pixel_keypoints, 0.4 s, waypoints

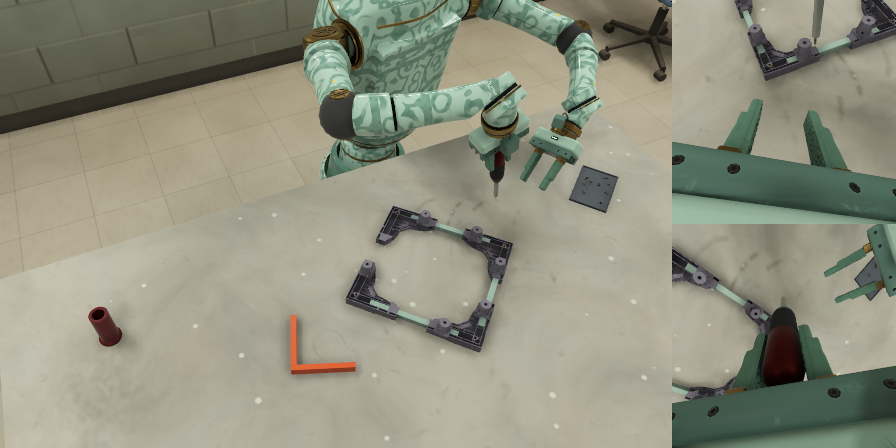R 345 -136 1217, 22 46 86, 86 -51 5, 32. L 480 -105 1382, -50 86 12, -58 -43 69, 46. Base. Camera 1086, 0 -66 -75

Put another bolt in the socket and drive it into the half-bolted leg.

R631332532623395523630391523 L737364506707426525715434513 B500500500
